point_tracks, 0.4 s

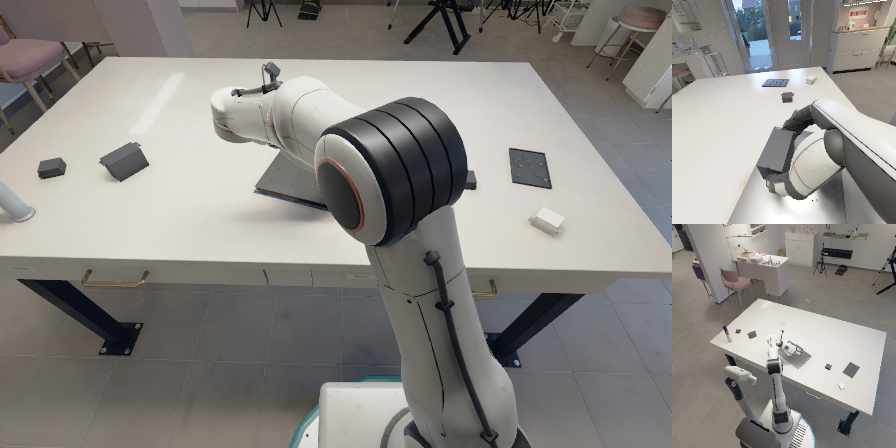R 7 -177 811, 20 2 98, 95 25 -20, 79, tips 21 21 177, 33 121 178, 9 121 177, -14 61 79, -31 60 72. Base. Head 0 50. Camera 592, 0 -64 -77
0: (327.0, 138.0, 0.694)
1: (319.0, 147.5, 0.821)
2: (357.1, 155.7, 0.801)
3: (0.021, 0.021, 0.177)
4: (0.033, 0.121, 0.178)
5: (0.009, 0.121, 0.177)
6: (-0.014, 0.061, 0.079)
7: (-0.031, 0.060, 0.072)
base: (0.000, 0.000, 0.000)
head: (0.000, 0.874)

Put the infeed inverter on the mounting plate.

0: (327.1, 144.4, 0.706)
1: (321.9, 153.4, 0.832)
2: (354.0, 160.2, 0.815)
3: (0.025, 0.061, 0.167)
4: (0.031, 0.096, 0.176)
5: (0.009, 0.104, 0.174)
6: (-0.014, 0.062, 0.079)
7: (-0.030, 0.059, 0.072)
